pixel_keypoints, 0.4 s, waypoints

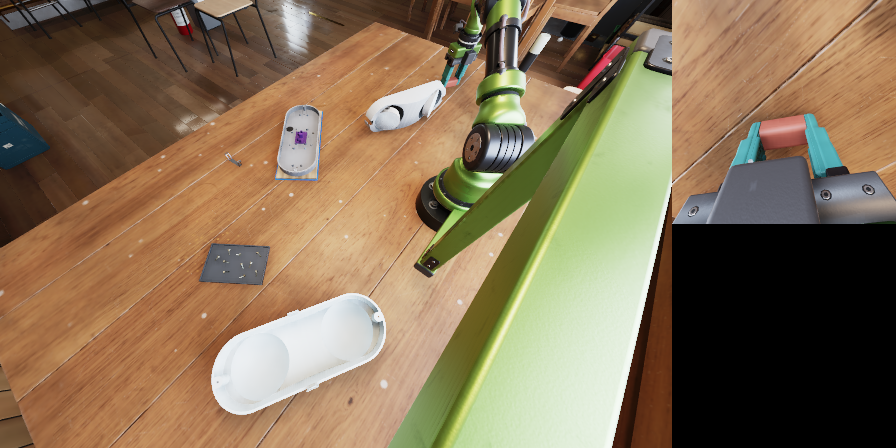R 438 -548 859, 0 47 88, -95 28 -15, 46. Camera 527, 0 -47 -88

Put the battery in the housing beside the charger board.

R626215456616272464605277459
